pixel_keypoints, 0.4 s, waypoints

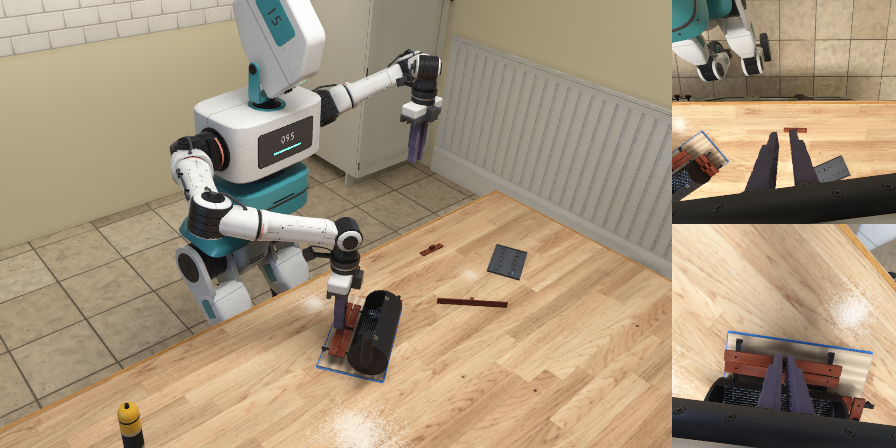R 9 238 1519, -6 83 55, 24 -52 82, 7. L 223 -190 1756, -6 83 55, 66 -38 65, 18. Base. Camera 1094, 6 -83 -55

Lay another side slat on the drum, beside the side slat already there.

R506588501501648503504641499 L583339500581395500574401500 B500500500
